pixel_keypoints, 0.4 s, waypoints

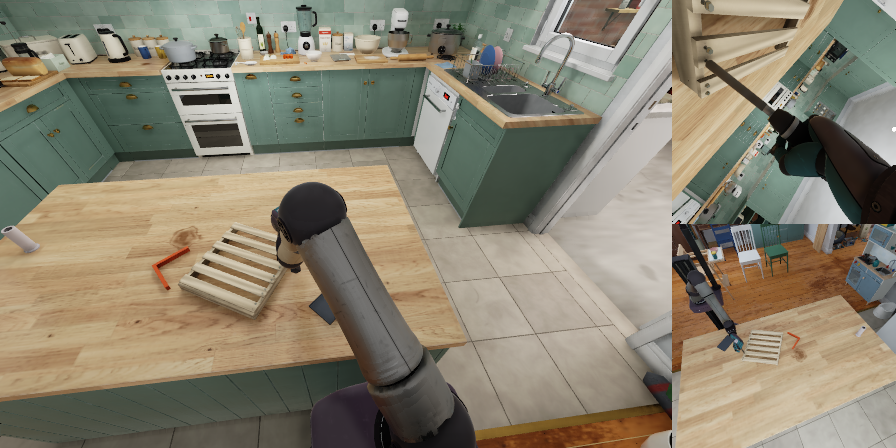R -145 -40 909, 39 -56 73, -92 -16 36, 0, tips 35 64 102, 21 38 67, 5 37 68, -10 33 63, -22 31 60. Base. Camera 807, 0 -71 -71

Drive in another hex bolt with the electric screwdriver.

R439513505460483503455482503t500501500i501509491m500508489r499510491l499510487 B500500500
